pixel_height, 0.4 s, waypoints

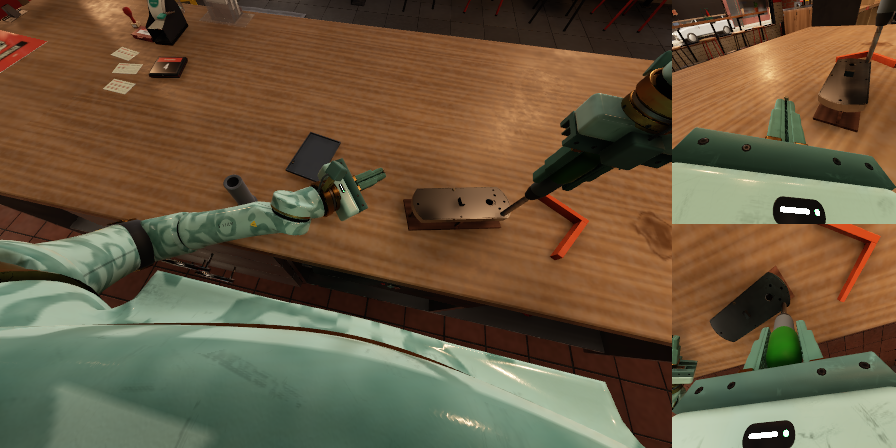R 359 301 219, 0 100 -1, 94 0 -34, 35. L 91 400 299, 83 18 53, 45 34 -82, 2. Base. Camera 485, 0 91 41, 100 0 0

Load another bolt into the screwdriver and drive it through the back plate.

R553178181500500500490 L377174085500500500498 B500500500
